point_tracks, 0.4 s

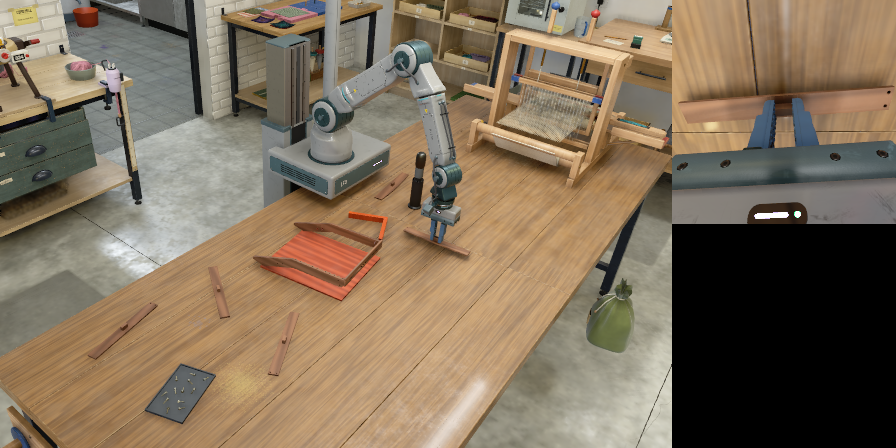R 319 41 1896, -4 83 55, -83 -34 45, 17. Base. Camera 1863, 4 -83 -55
0: (441.1, 203.8, 1.830)
1: (441.2, 238.1, 1.888)
2: (430.7, 234.1, 1.905)
base: (0.000, 0.000, 0.000)

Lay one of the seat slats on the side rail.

0: (436.5, 193.0, 1.790)
1: (434.5, 227.0, 1.854)
2: (428.2, 225.4, 1.861)
